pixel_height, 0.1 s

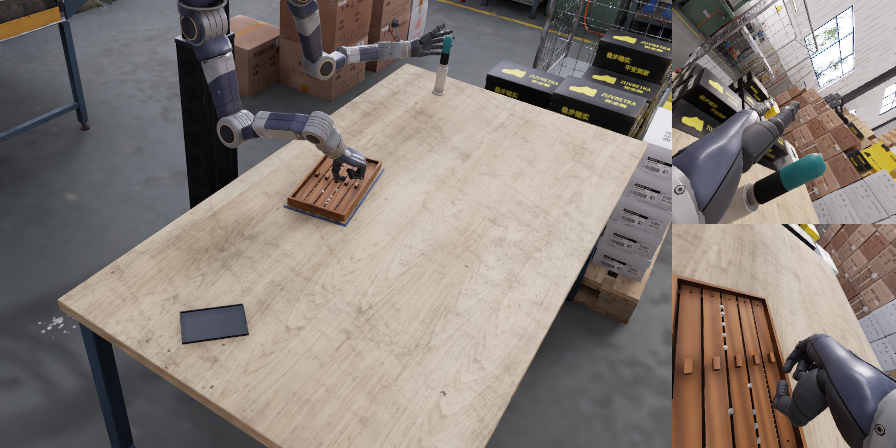R 106 1050 1519, 0 100 0, 88 0 47, 4, tips 18 33 106, 18 61 108, 6 44 75, -10 40 66, -21 39 60. L 476 933 2274, 84 -16 -52, -53 0 -85, 48, tips 69 -88 87, 34 -144 96, 5 -157 97, -23 -148 94, -49 -124 82. Base. Camera 1115, 4 62 78, 100 -7 0

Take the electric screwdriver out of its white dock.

R346181065500500500501t500500500i500499500m500500500r500500500l500500501 L446044183500500500501i500498497m501500500r500500500l500500501 B500500500
